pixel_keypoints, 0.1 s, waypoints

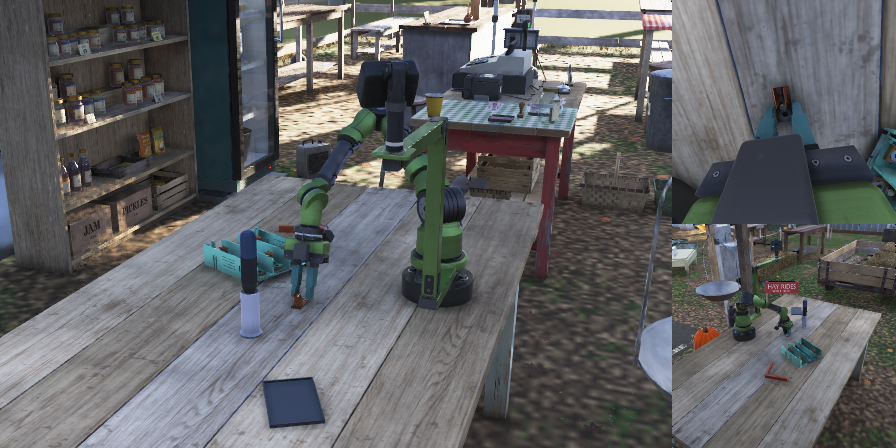R -77 158 1815, -11 99 3, -94 -11 32, 24. Camera 771, 1 -94 -33

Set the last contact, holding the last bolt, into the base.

R468525491473604496455600496
